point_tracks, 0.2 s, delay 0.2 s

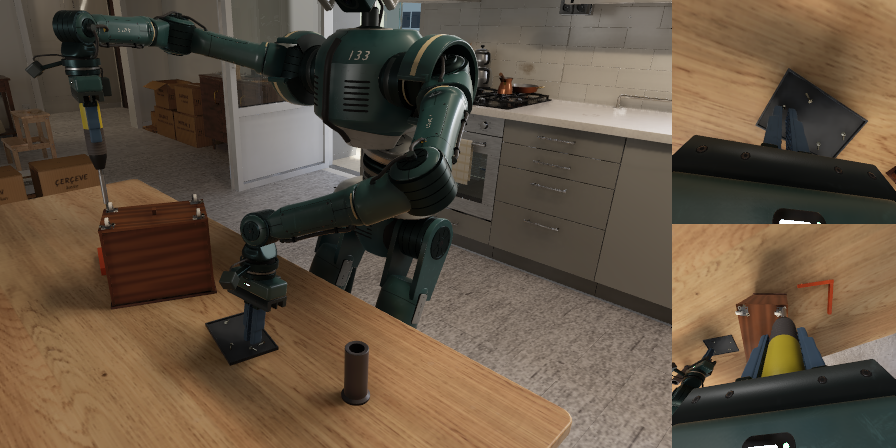R -507 -188 1048, -1 92 38, -53 -33 78, 37. L -156 208 934, -12 96 24, -76 -25 61, 7. Base. Camera 577, 1 -93 -38
0: (82.7, 73.8, 1.002)
1: (95.3, 135.9, 1.025)
2: (91.0, 130.8, 1.070)
10: (257.2, 273.9, 0.906)
11: (246.9, 331.5, 0.943)
12: (256.5, 337.0, 0.926)
base: (0.000, 0.000, 0.000)

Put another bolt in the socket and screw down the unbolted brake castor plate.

0: (82.5, 74.3, 1.005)
1: (93.5, 134.6, 1.042)
2: (91.9, 132.7, 1.058)
10: (257.1, 273.8, 0.906)
11: (246.9, 331.3, 0.943)
12: (256.8, 337.0, 0.926)
